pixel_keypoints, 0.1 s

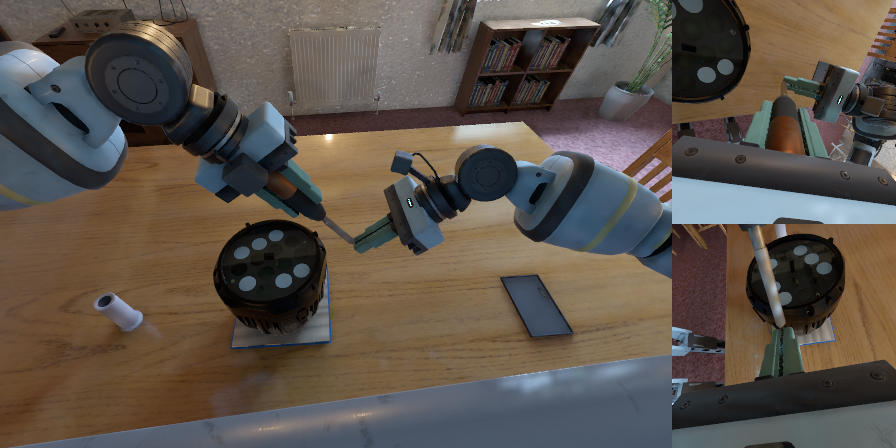R 43 33 478, -75 50 43, -12 -75 65, 2. L -46 -32 388, 57 47 67, 81 -45 -37, 30. Base. Camera 630, 0 -66 -75

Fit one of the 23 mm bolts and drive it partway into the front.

R587472499525533502524521495 L394377501472459515460470487
